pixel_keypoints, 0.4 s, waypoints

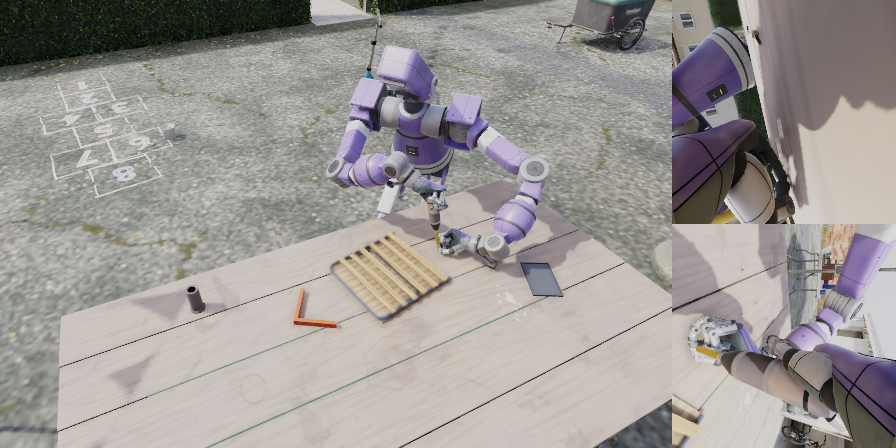R 337 -23 1373, 25 94 -23, 94 -18 30, 0, tips 71 93 79, 21 36 83, 5 38 73, -12 43 47. L 364 89 1531, -89 36 30, 0 64 -77, 0, tips 18 -41 106, 19 -54 107, 7 -43 67, -10 -41 60. Base. Camera 1063, -1 -76 -64

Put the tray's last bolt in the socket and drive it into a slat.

R591440507599491508604489508t494503502i500498493m501501493r500503500 L630518501t500498499i500502499m500500500r500500500 B500500500
